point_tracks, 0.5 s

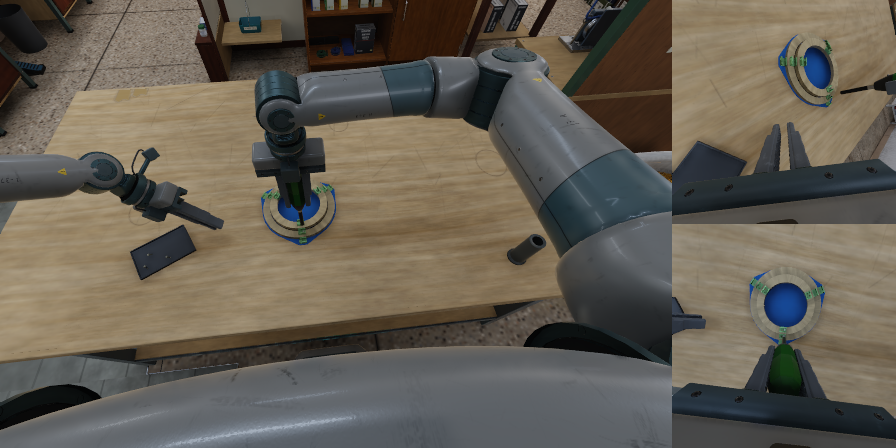R -87 -55 657, -1 49 87, 99 -10 7, 34. L -310 -1 738, 56 37 74, 82 -11 -56, 13. Camera 710, 0 -50 -86
0: (290.2, 164.1, 0.553)
1: (285.0, 200.2, 0.656)
2: (308.5, 198.1, 0.659)
10: (168.1, 203.1, 0.648)
11: (218.2, 222.0, 0.728)
12: (210.7, 223.4, 0.747)

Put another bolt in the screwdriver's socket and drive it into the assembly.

0: (290.3, 163.9, 0.552)
1: (287.3, 199.9, 0.655)
2: (306.4, 198.2, 0.658)
10: (146.6, 207.1, 0.634)
11: (194.6, 225.9, 0.731)
12: (184.6, 233.7, 0.733)
